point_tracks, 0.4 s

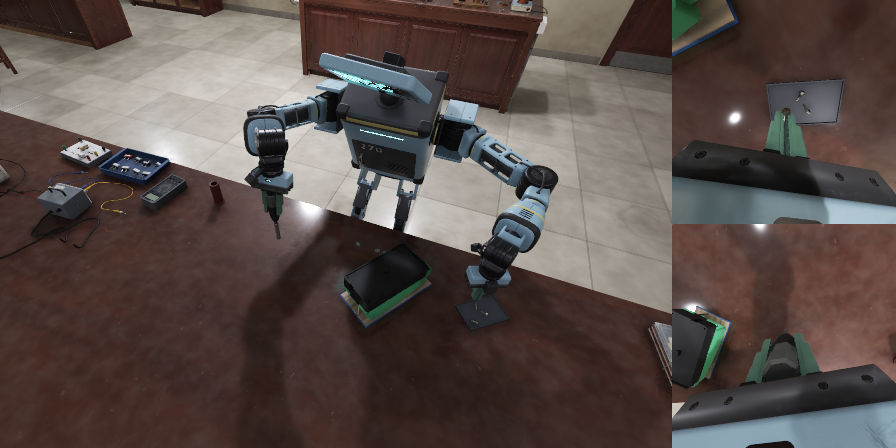R -187 -44 1021, -7 82 57, -96 -21 19, 29. L 437 221 1063, -1 70 72, 100 1 1, 4. Base. Camera 1009, 1 -70 -72
0: (270.8, 171.6, 0.953)
1: (279.9, 209.8, 1.016)
2: (264.7, 206.5, 1.026)
10: (488.8, 271.1, 0.977)
11: (479.6, 294.2, 1.064)
12: (472.1, 294.2, 1.063)
base: (0.000, 0.000, 0.000)

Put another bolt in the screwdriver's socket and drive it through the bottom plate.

0: (270.8, 171.3, 0.953)
1: (278.3, 209.2, 1.017)
2: (266.2, 206.5, 1.024)
10: (488.8, 271.1, 0.977)
11: (479.1, 294.2, 1.063)
12: (472.7, 294.1, 1.063)
base: (0.001, 0.007, 0.010)
